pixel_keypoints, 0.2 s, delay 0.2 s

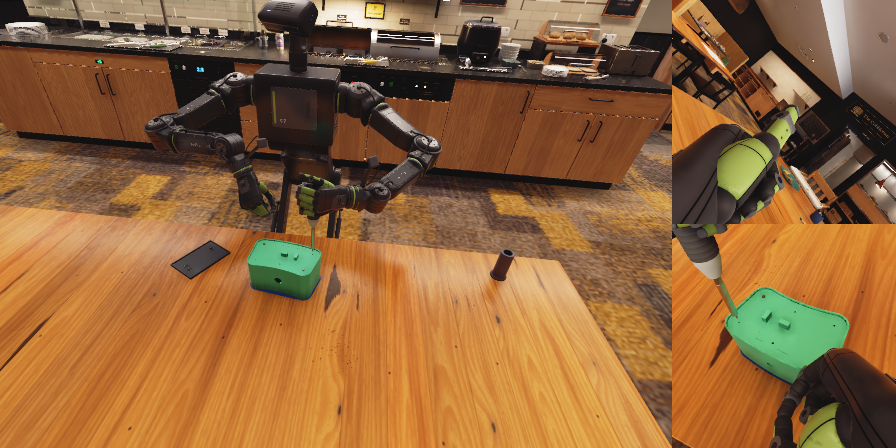R -184 -41 1054, 53 50 69, -1 81 -58, 0, tips 18 40 106, 20 50 107, 6 43 69, -10 41 62, -21 40 56. L -107 -99 884, -92 -32 22, 35 -42 84, 0, tips 65 -95 80, 22 -39 75, 5 -36 73, -11 -34 73, -29 -46 78. Base. Camera 748, 5 -80 -59

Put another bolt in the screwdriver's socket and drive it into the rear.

R410445500439474500438482500t500501499i500499500m500500500r500500500l500500499 L500463506458441506454445506t499499500i500499496m500497495r500498496l500500499 B500500500
